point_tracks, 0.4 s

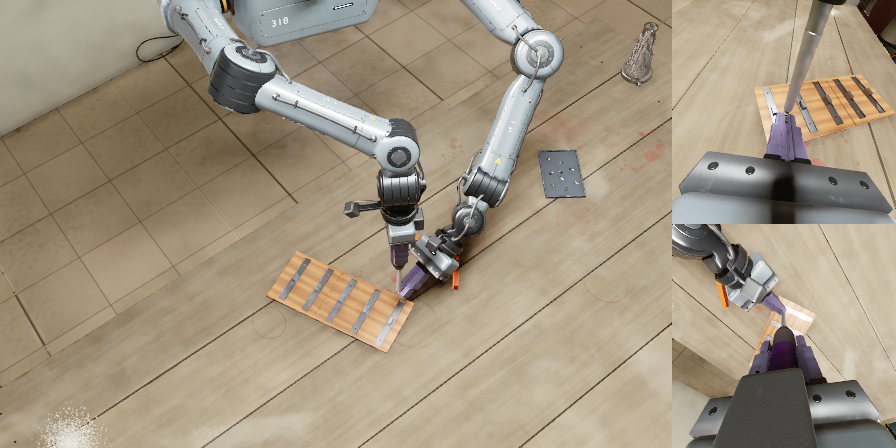R 125 50 1571, 7 57 82, 11 81 -58, 34. L 150 145 1723, -63 75 20, -59 -63 50, 2. Base. Camera 1563, -7 -58 -81
0: (397.7, 212.8, 1.473)
1: (395.7, 237.0, 1.587)
2: (400.0, 259.5, 1.555)
10: (440.1, 248.7, 1.699)
11: (400.7, 286.3, 1.729)
12: (407.1, 293.1, 1.718)
base: (0.000, 0.000, 0.000)

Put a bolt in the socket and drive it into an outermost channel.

0: (397.7, 212.5, 1.472)
1: (397.1, 243.8, 1.576)
2: (398.7, 252.1, 1.564)
10: (439.9, 247.3, 1.694)
11: (400.8, 285.3, 1.723)
12: (406.6, 291.5, 1.713)
